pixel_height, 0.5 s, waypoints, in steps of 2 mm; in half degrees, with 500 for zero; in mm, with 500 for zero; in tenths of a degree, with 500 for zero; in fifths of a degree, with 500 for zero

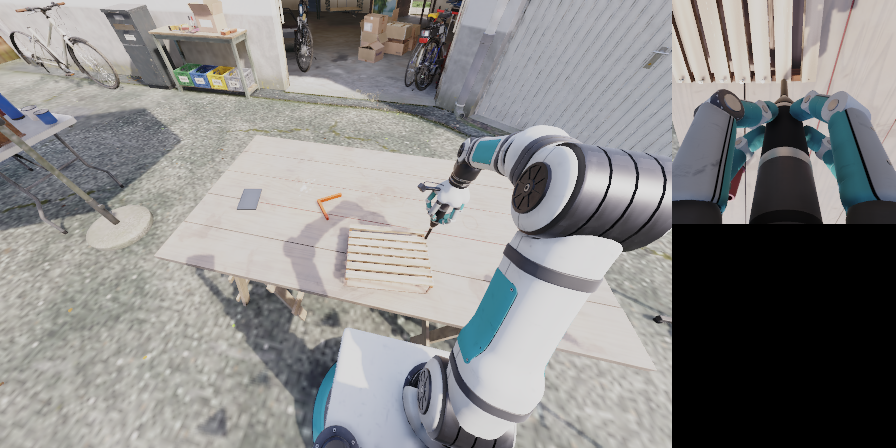R 362 597 516, -4 100 -1, 87 4 50, 29, tips 0 -22 145, 22 -7 145, 13 18 145, -13 17 144, -21 -7 145. Base. Head 13 51. Camera 1577, 0 78 63, 100 0 0

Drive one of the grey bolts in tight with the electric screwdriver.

R438215491500500500485t501528481i462513469m474469467r525472471l535511472
